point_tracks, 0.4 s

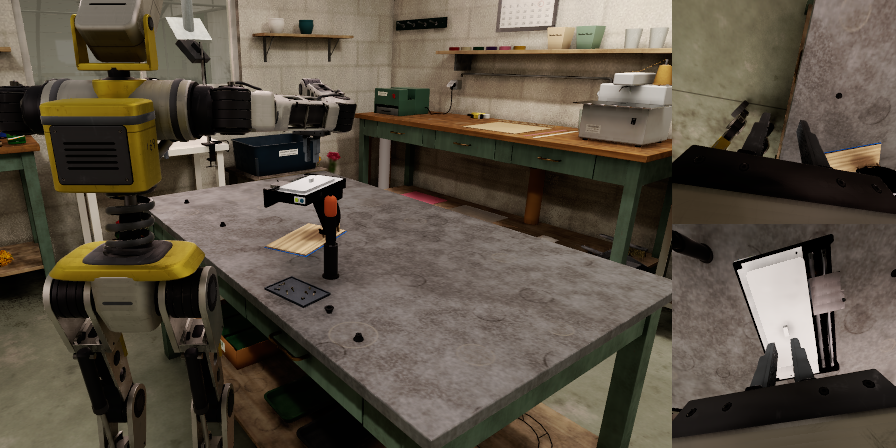R -76 -206 1540, 0 95 32, -87 -16 46, 20. L -567 -218 1570, -1 95 31, 84 -16 52, 38. Base. Camera 1336, 0 -95 -32
0: (310.3, 118.2, 1.502)
1: (316.3, 157.7, 1.531)
2: (305.5, 156.5, 1.550)
10: (153.3, 116.5, 1.533)
11: (166.6, 153.9, 1.585)
12: (147.9, 155.6, 1.555)
base: (0.000, 0.000, 0.000)

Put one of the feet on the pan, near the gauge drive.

0: (321.6, 119.4, 1.478)
1: (327.1, 159.6, 1.506)
2: (316.4, 158.2, 1.526)
10: (166.1, 116.3, 1.540)
11: (179.2, 153.7, 1.591)
12: (160.5, 155.2, 1.563)
base: (0.000, 0.000, -0.118)
